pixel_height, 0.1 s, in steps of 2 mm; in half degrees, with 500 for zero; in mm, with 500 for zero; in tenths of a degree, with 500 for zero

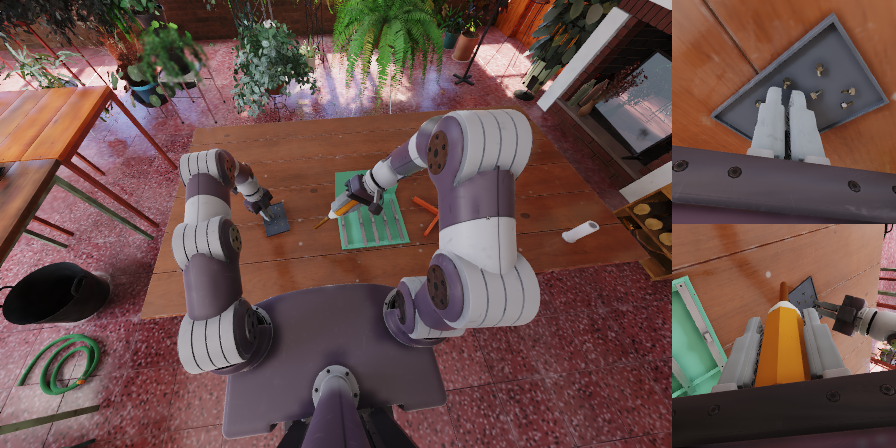R 15 565 377, -64 76 -8, -76 -64 -9, 35. L -275 782 485, 17 98 -12, 54 1 84, 8. Base. Camera 1568, 0 87 50, 100 0 0

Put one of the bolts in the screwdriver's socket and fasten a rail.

R340208502500500500490 L268216390500500500501 B500500500
